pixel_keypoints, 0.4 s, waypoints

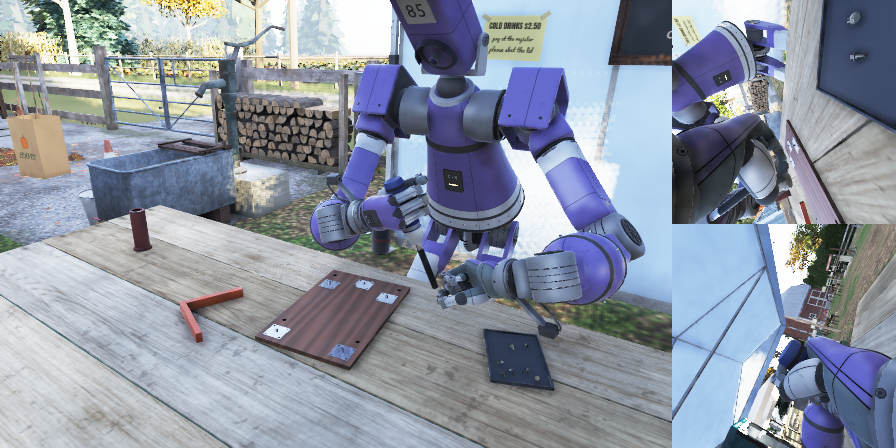R 167 -67 778, 90 -41 -12, -1 26 -96, 0, tips 35 66 101, 20 38 67, 6 37 67, -9 34 61. L 180 139 840, -87 38 31, -22 25 -94, 0, tips 17 -41 106, 19 -53 108, 7 -45 64, -10 -42 57. Base. Camera 498, 0 -94 -35

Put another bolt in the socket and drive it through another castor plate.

R533483500596438500599441500t499503499i501507490m500507491r500510492 L661575500597614499597607499t501497498i500503498m500500500r500500500 B500500500
